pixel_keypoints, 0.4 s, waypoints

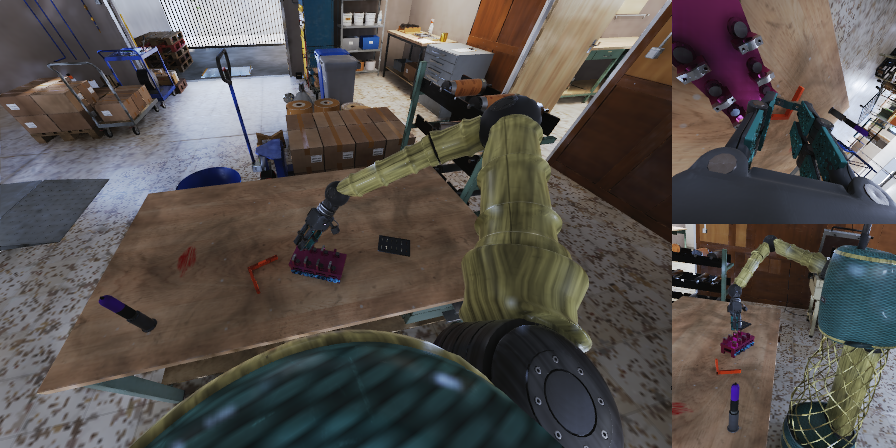R -122 71 852, -55 76 35, -59 -6 -81, 30. Base. Head -27 47. Camera 1611, 0 -68 -73

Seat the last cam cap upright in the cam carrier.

R492483487489517512483525525 B500500500
